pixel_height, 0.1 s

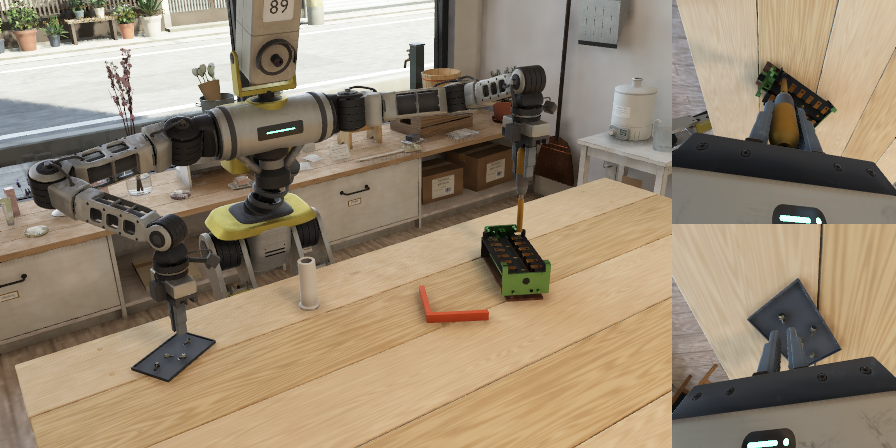R -356 710 1150, -3 100 -2, 62 0 -79, 11. L 411 514 1457, 0 100 0, 39 0 -92, 29. Base. Camera 760, -2 40 92, 100 5 0

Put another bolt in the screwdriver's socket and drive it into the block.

R178326050500500500500 L522168247500500500490 B500500500
